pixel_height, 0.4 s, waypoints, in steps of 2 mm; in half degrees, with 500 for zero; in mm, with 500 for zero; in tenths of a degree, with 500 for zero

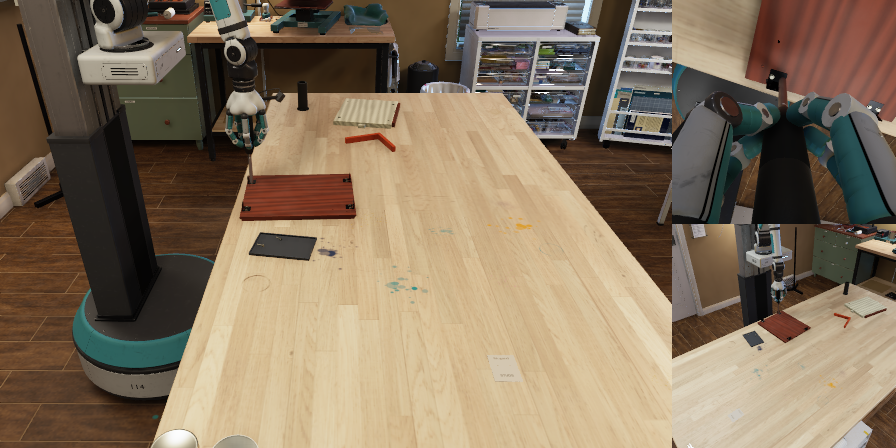R -246 600 1451, 0 100 -1, -55 0 -83, 26, tips 0 -19 146, 18 -7 145, 14 16 146, -13 19 146, -20 -6 146. Base. Camera 1505, 0 52 86, 100 0 0

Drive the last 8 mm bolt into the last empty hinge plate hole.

R248143449500500500489t500499500i501500500m500501500r500501500l499500500 B500500500
